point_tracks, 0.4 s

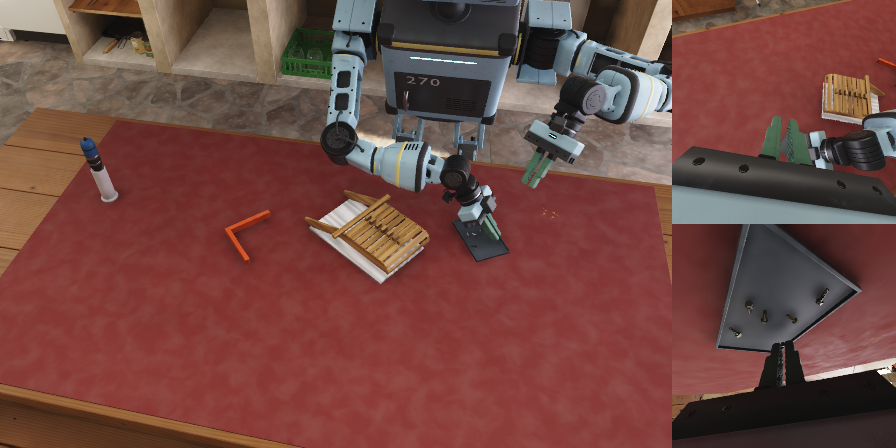R 416 27 1603, 56 75 35, 50 -64 58, 6. L 430 -96 1353, -45 85 29, -66 -53 53, 10. Base. Camera 1241, -3 -67 -74
0: (471.4, 198.3, 1.561)
1: (491.7, 236.5, 1.595)
2: (495.2, 230.0, 1.610)
10: (558.8, 131.4, 1.318)
11: (523.4, 176.3, 1.361)
12: (534.6, 182.9, 1.345)
base: (0.000, 0.000, 0.000)

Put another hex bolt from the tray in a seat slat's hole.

0: (462.6, 184.0, 1.538)
1: (477.0, 225.4, 1.577)
2: (478.4, 221.2, 1.593)
10: (558.1, 130.9, 1.318)
11: (523.3, 176.2, 1.361)
12: (534.6, 182.7, 1.345)
